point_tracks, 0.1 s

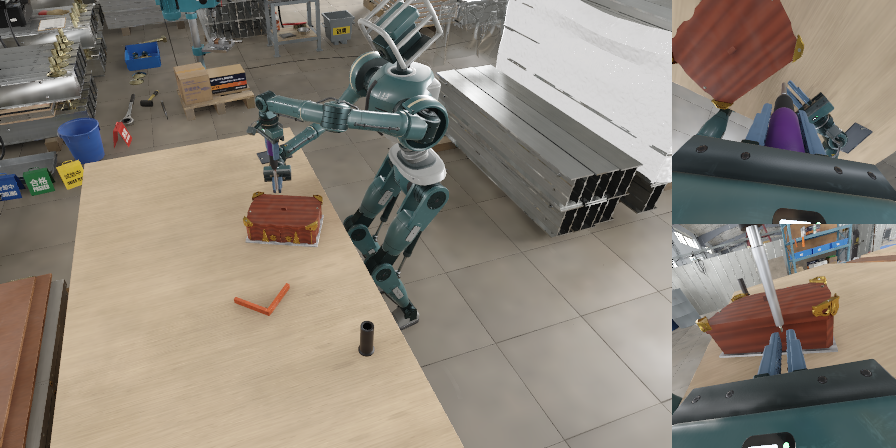R -233 -137 1880, 7 73 -68, -100 6 -4, 9. L -233 -259 1753, 2 76 65, -60 -51 61, 34. Base. Camera 1185, -2 -76 -65
0: (276.6, 168.7, 1.962)
1: (279.9, 188.2, 1.881)
2: (272.5, 188.7, 1.879)
10: (268.4, 123.8, 1.676)
11: (268.1, 149.9, 1.770)
12: (275.9, 156.0, 1.737)
base: (0.000, 0.000, 0.000)

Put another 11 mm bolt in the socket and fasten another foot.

0: (276.1, 162.6, 1.974)
1: (281.0, 182.9, 1.898)
2: (272.4, 183.9, 1.898)
10: (271.1, 120.5, 1.645)
11: (273.1, 149.2, 1.729)
12: (276.0, 151.5, 1.717)
